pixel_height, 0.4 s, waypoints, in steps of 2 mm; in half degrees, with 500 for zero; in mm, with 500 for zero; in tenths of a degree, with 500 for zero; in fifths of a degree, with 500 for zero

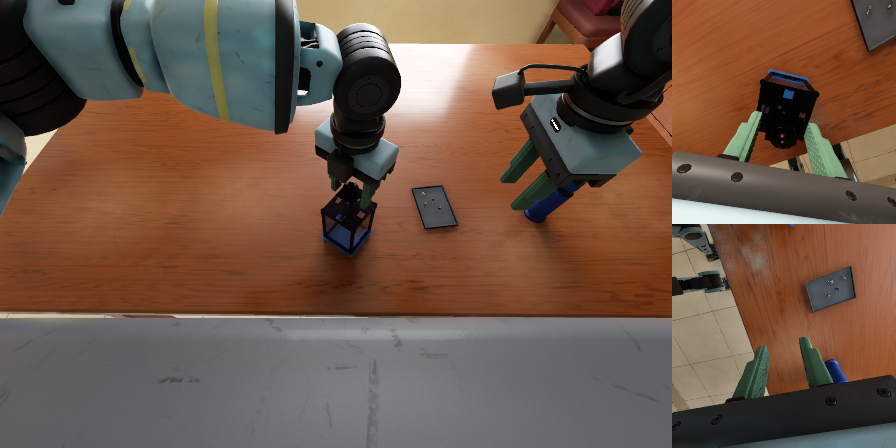R 250 294 226, -1 100 0, 0 0 100, 36. L 26 374 280, -1 100 1, 79 1 -61, 52. Base. Head 0 60. Camera 1286, 0 87 50, 100 0 0

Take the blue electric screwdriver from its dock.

L350187461502500500506 B500500500 E499499
